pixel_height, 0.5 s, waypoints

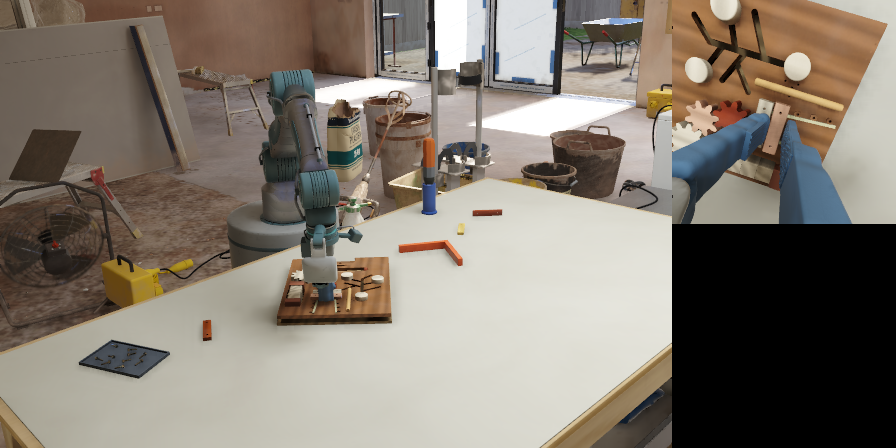R -54 673 1433, 1 99 11, -5 11 -99, 20. Base. Camera 713, -2 34 94, 100 5 0

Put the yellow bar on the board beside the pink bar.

R329279071499500499531 B500500500
